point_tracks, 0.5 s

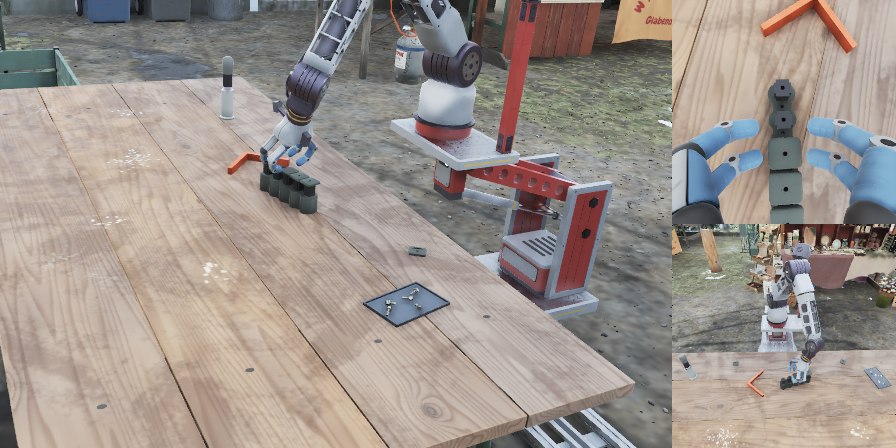R -130 -149 1877, -28 67 69, 75 -30 59, 47, tips 18 -32 131, 18 31 131, -18 32 130, -18 -31 130. Base. Camera 1544, 7 -90 -44
0: (294.3, 126.5, 1.794)
1: (272.0, 166.6, 1.857)
2: (293.4, 159.7, 1.896)
3: (0.018, -0.032, 0.131)
4: (0.018, 0.031, 0.131)
5: (-0.018, 0.032, 0.130)
6: (-0.018, -0.031, 0.130)
base: (0.000, 0.000, 0.000)

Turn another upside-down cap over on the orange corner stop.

0: (298.8, 119.0, 1.784)
1: (275.2, 160.3, 1.842)
2: (296.6, 154.8, 1.883)
6: (-0.018, -0.032, 0.130)
